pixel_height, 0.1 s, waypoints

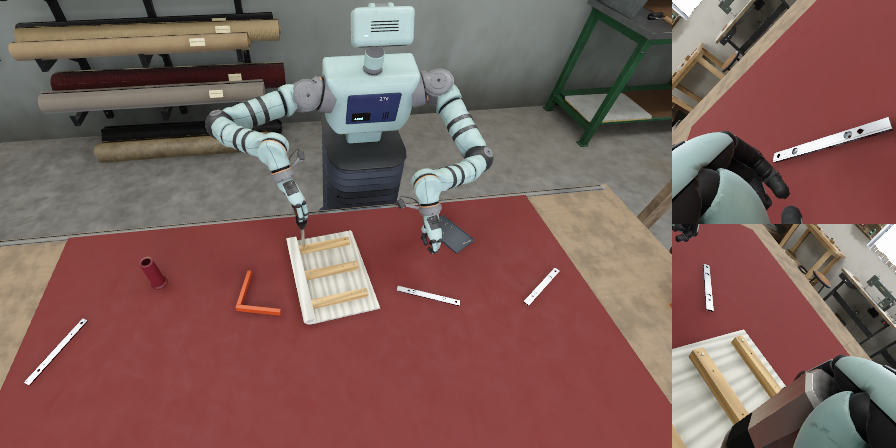R -97 786 735, 6 100 2, 47 -1 -88, 25, tips 9 19 104, 19 58 105, 4 54 105. L 293 886 691, 0 100 0, -36 0 93, 3, tips 14 -28 90, 15 -51 91, 5 -36 62. Base. Camera 981, 1 75 66, 100 -1 0

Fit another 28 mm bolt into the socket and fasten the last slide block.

R299215186501500499485t504515497i498486496m500496499 L426247094500500500501t500500500i500500500m501500499 B500501500
